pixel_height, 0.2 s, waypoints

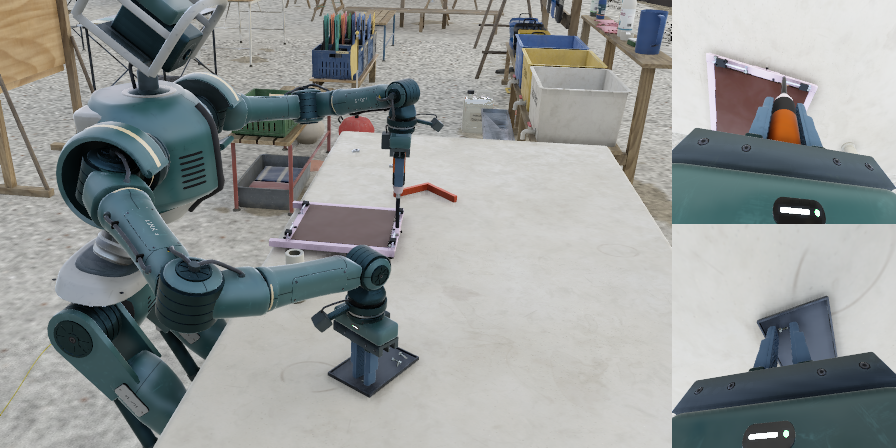R 54 716 964, 0 100 0, -67 0 74, 17. L 157 563 1531, 0 100 0, -12 0 -99, 30. Base. Camera 738, 0 41 91, 100 -1 0

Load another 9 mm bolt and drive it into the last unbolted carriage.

R362368030500526500500 L398178176500500500470 B500500500
